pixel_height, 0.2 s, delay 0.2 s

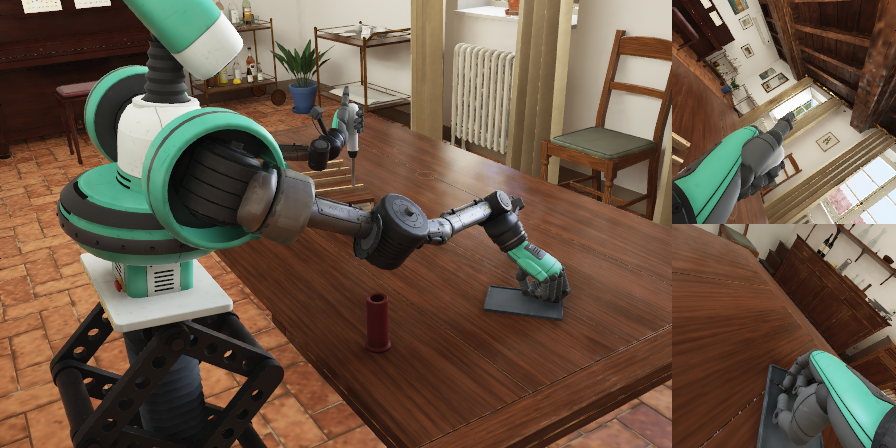R 385 708 1136, 5 100 -2, 82 -5 -56, 0, tips 18 36 106, 18 59 108, 6 43 74, -10 40 66, -21 39 59. L 73 442 1704, 92 -23 33, 36 11 -93, 0, tips 69 -94 79, 21 -34 76, 5 -28 65, -10 -27 61, -26 -30 67. Base. Camera 706, -2 41 91, 100 4 0

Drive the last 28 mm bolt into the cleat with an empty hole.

R541302000500503500503t500498501i499500500m500500500r500500499l500500500 L370110256500500500500t495498502i500500494m500498495r499499496l500498496 B500500500
